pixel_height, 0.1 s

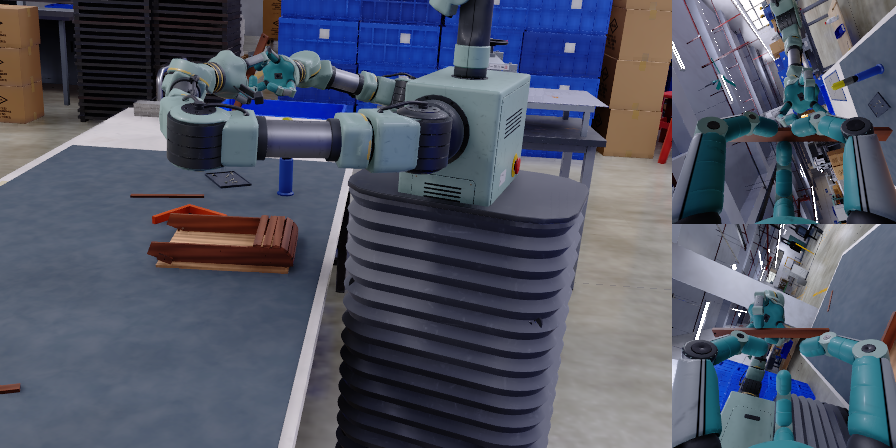R -160 272 1724, -41 0 -91, 11 99 -5, 40, tips 0 -28 133, 24 14 132, -25 14 133. L -161 237 1645, 44 1 90, 10 99 -6, 20, tips 0 18 132, 15 -8 131, -16 -9 132. Base. Camera 652, 2 33 94, 100 -5 0

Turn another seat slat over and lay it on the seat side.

R248083378502501499499t500500500i500500500m500500500 L253069414500500500485t500500499i498500499m505503497 B500500500
